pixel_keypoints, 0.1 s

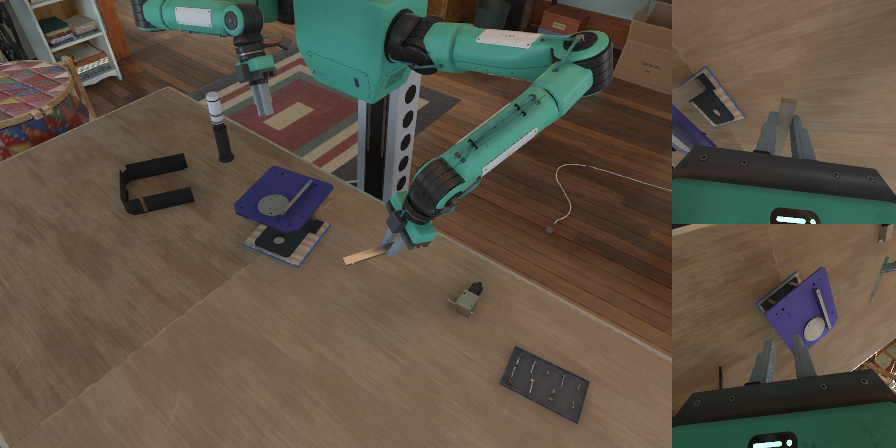R -173 -279 1155, 20 93 31, 60 13 -79, 23. L 117 46 1011, -33 58 75, 37 81 -46, 17. Base. Camera 883, -2 -71 -70

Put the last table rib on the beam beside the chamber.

R434253494444330483451325480 L570450511545501519541490510 B500500500
